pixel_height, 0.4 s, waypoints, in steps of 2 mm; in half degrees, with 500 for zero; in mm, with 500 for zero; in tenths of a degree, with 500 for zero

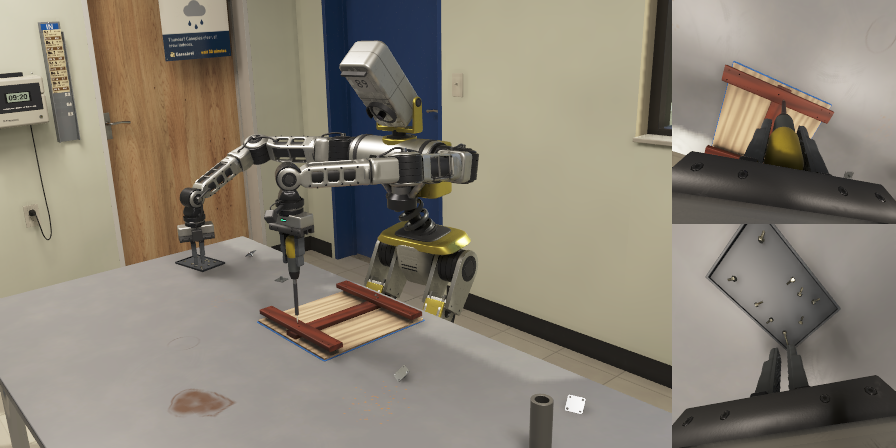R -481 731 2119, 0 100 0, 95 0 30, 11. L -134 565 1610, -1 100 -1, -74 0 67, 34. Base. Camera 1529, -1 29 96, 100 5 0

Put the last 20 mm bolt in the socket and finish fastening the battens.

R198259399 L292260479500500500490 B500500500
